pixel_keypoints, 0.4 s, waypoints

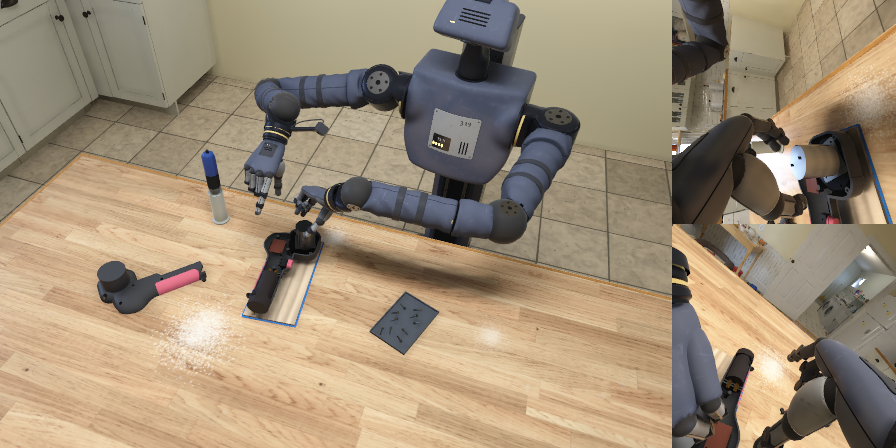R -159 -55 1221, -11 88 46, -29 42 -86, 71, tips 16 -12 123, 15 105 124, 6 43 74, -10 41 66, -21 39 60. L -78 -5 1291, -57 66 48, 23 70 -68, 64, tips 15 -7 124, 24 -86 125, 6 -86 126, -10 -40 66, -21 -39 60. Base. Camera 1016, 0 -71 -70

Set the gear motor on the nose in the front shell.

R436395506442457498429475515t499515501i500482502m500500500r500500500l500500500 L496441492472510492466475492t500501500i500499499m500500500r500500499l500500500 B500500500
